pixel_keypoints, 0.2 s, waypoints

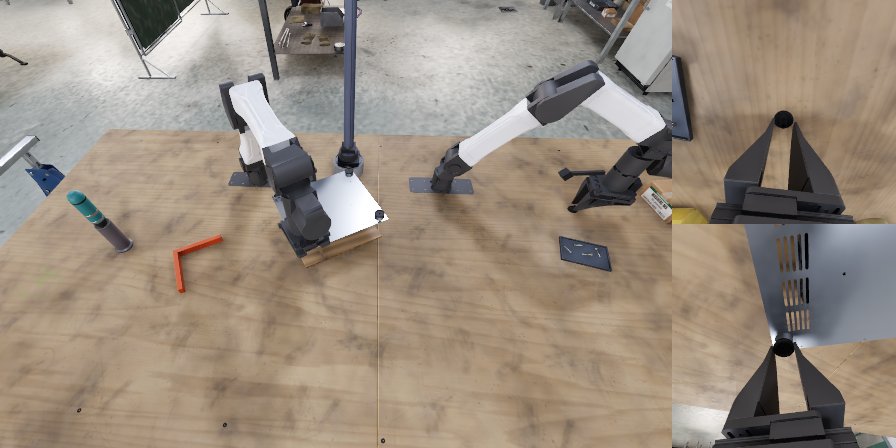R -85 39 755, 7 68 73, 87 -39 28, 26. L 700 -57 904, 4 63 78, 28 -75 59, 24. Camera 719, -4 -62 -78

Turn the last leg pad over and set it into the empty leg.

R456469500457527501472518499 L763423501736463498739477504
